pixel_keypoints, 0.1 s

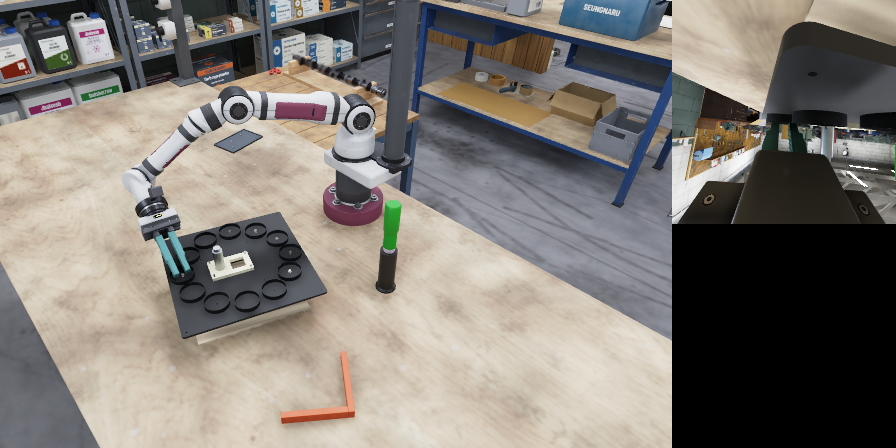R -333 96 1030, 49 81 -31, 83 -33 46, 12. Camera 810, 1 -79 -61

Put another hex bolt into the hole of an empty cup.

R323492496336564496351555496
